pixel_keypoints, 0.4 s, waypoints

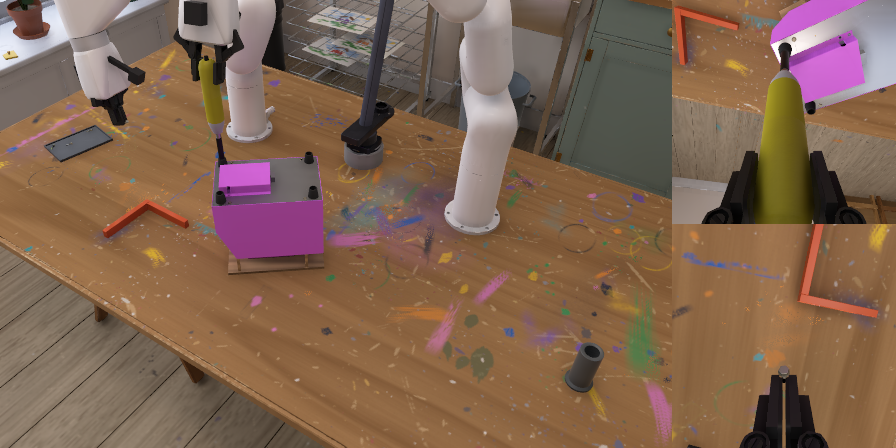R -486 -244 1357, 17 85 49, -38 52 -77, 2. L -231 -282 1109, -9 89 44, 95 21 -23, 33. Camera 928, 1 -75 -66

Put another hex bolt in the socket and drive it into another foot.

R274262464306339452302343456 L373164501377268504367266497
